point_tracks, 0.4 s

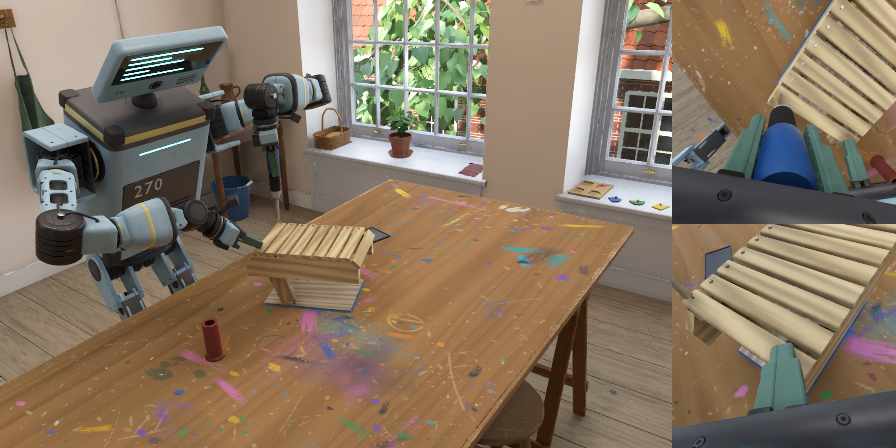R -211 53 1600, 72 35 59, 50 32 -80, 0. L -171 -153 1679, 14 90 41, 12 39 -91, 36. Base. Camera 868, -6 -91 -40
0: (218.7, 227.1, 1.529)
1: (254.8, 241.4, 1.608)
2: (257.8, 244.0, 1.592)
10: (266.3, 127.3, 1.630)
11: (274.6, 171.7, 1.654)
12: (274.1, 165.5, 1.704)
base: (0.000, 0.000, 0.000)

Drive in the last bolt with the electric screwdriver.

0: (219.2, 227.5, 1.529)
1: (255.2, 241.8, 1.608)
2: (258.2, 244.4, 1.592)
10: (266.6, 127.4, 1.629)
11: (275.2, 171.1, 1.658)
12: (274.8, 166.0, 1.700)
